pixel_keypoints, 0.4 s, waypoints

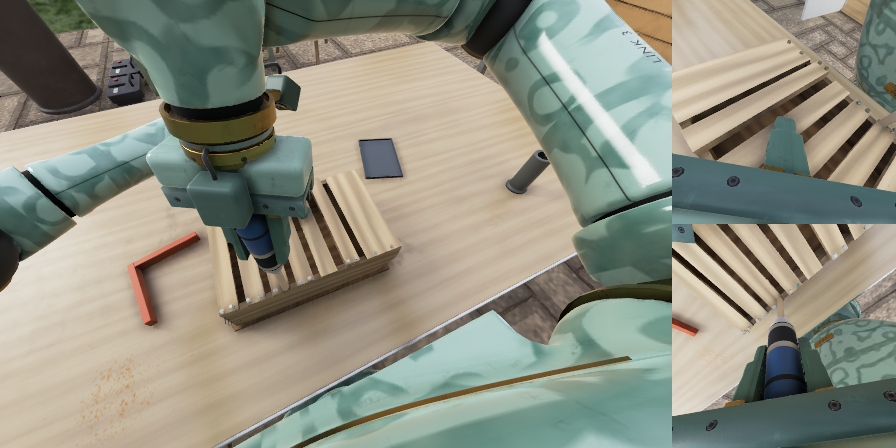R -79 27 265, -2 71 71, 100 8 -5, 32. L -62 -24 446, 74 61 28, -44 75 -49, 0. Base. Head -24 57. Camera 457, 0 -55 -84

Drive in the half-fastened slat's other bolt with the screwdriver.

R398388525410535515446540516 L412416508462489508469474514 B500501500 E500500
